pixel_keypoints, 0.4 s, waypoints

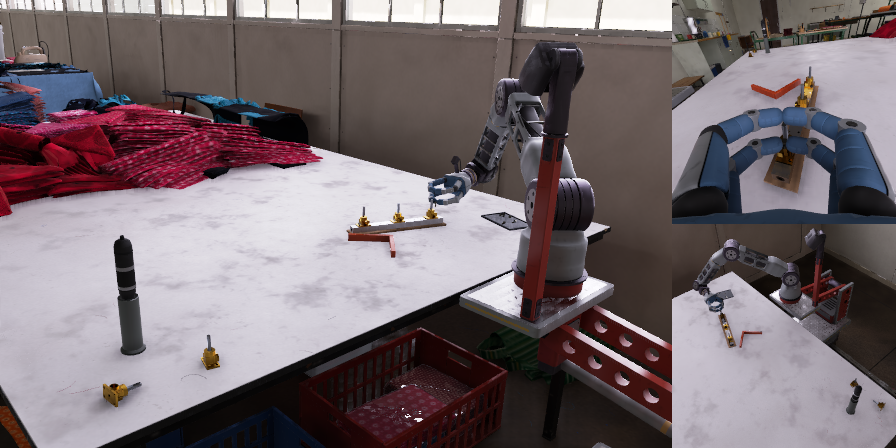R 309 -84 1928, -74 41 -54, -64 -19 74, 0, tips 18 -8 131, 18 6 131, -18 10 132, -18 -10 132. Base. Camera 635, 2 -94 -33

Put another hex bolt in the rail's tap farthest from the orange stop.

R621445503599466503594465503t500500500i500498499m500495498r500505498 B500500500
